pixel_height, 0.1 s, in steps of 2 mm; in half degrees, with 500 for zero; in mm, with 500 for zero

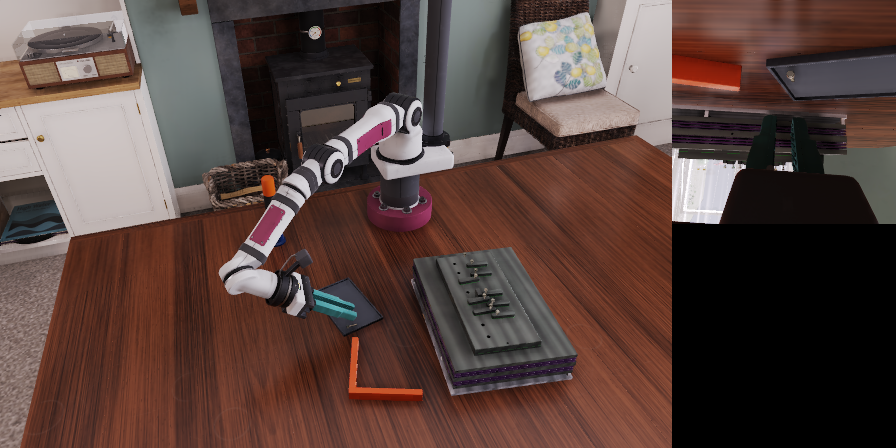R -15 788 782, 80 57 16, -17 -4 98, 12. Camera 1604, -3 59 81, 100 5 0

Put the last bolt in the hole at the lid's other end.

R343315401496502498500
